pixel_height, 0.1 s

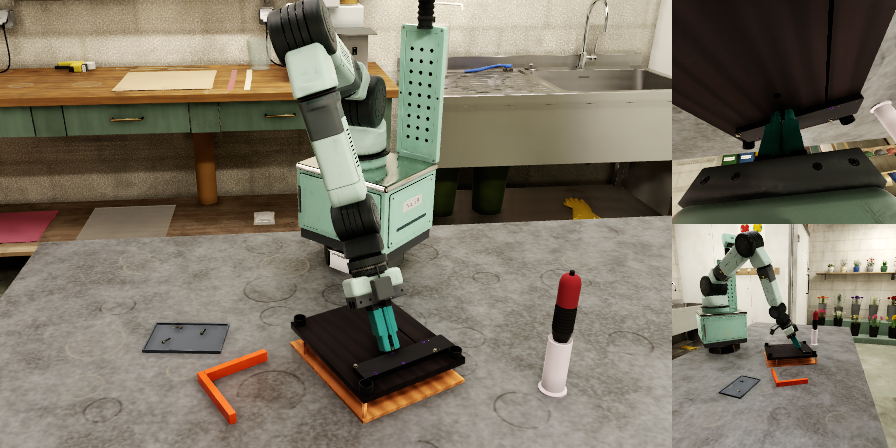R 90 639 942, 25 87 -42, 91 -6 41, 6. Camera 712, 0 40 92, 100 0 0

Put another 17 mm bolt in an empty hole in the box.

R387342072500500500514
